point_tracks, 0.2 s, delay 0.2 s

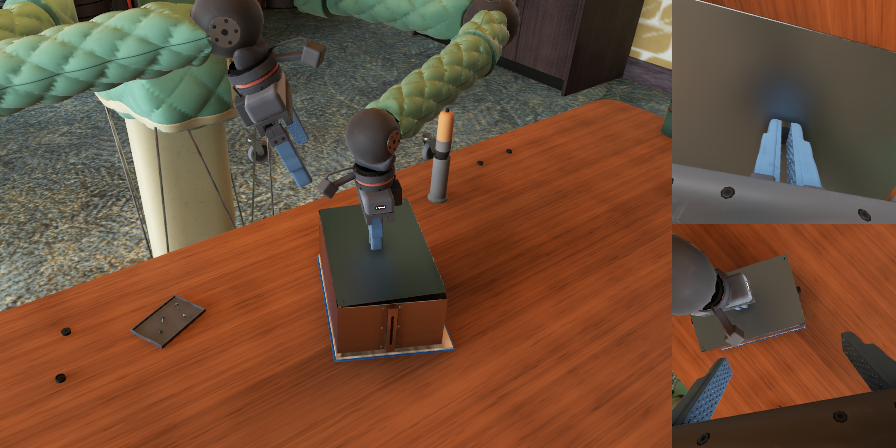R -50 -98 875, 40 73 55, 7 58 -81, 110. L 72 29 1106, 6 82 57, -12 -56 82, 7. Camera 791, 0 -82 -57
0: (260.2, 81.5, 0.808)
1: (298.7, 133.1, 0.927)
2: (301.3, 177.7, 0.822)
10: (373.1, 181.7, 1.038)
11: (373.6, 234.6, 1.117)
12: (376.3, 243.5, 1.095)

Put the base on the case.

0: (260.3, 81.1, 0.809)
1: (298.7, 132.8, 0.928)
2: (301.3, 177.3, 0.822)
10: (376.6, 183.1, 1.039)
11: (373.8, 237.2, 1.116)
12: (375.7, 243.9, 1.099)
